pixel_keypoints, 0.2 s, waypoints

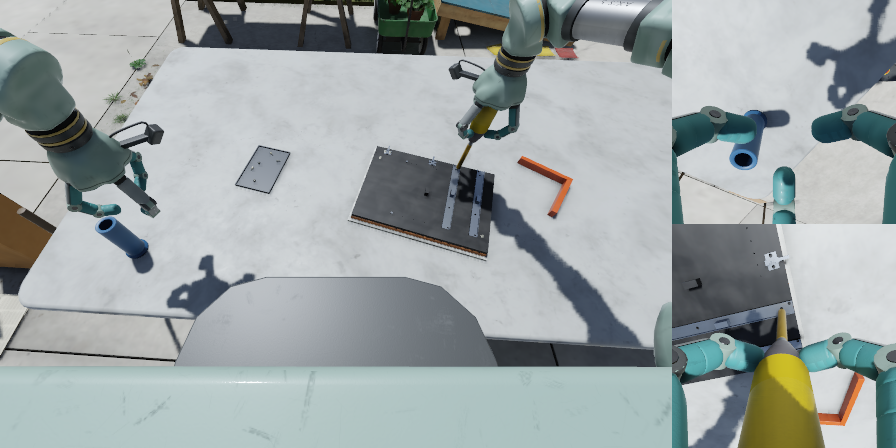R 314 -203 653, 1 52 86, 89 -40 23, 28, tips 0 -24 131, 19 9 132, -18 9 132. L -345 -34 507, 0 52 85, 87 42 -26, 44, tips 0 30 133, 26 -15 133, -26 -15 133. Base. Head 0 59. Camera 1357, 0 -52 -86

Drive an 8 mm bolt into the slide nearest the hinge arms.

R665286492633364496645357491t500521485i476483476m523487482 L251394500313479501289459499t500500500i500501500m500500500 B500500500 E500500
